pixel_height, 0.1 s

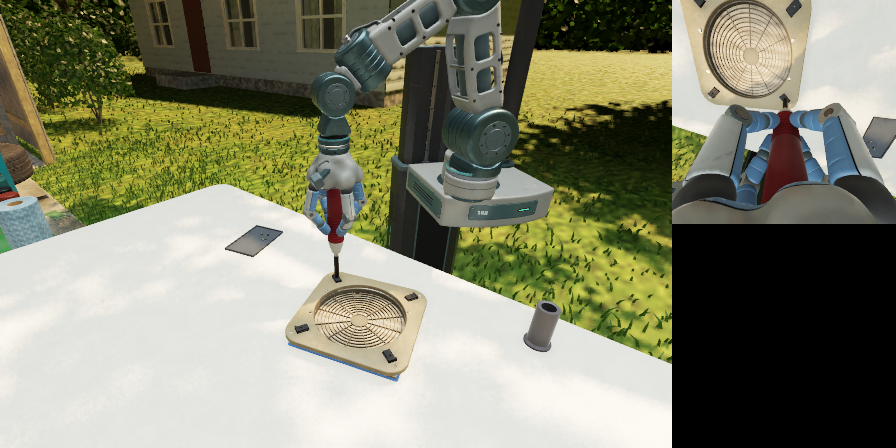R -1 353 667, 2 100 1, -46 0 89, 28, tips 0 -21 156, 24 0 156, 0 26 156, -23 0 157. Base. Camera 523, 0 47 88, 100 0 0

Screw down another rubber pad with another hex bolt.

R336225167500500500486t500502500i492502498m503492497r511502496 B500500500
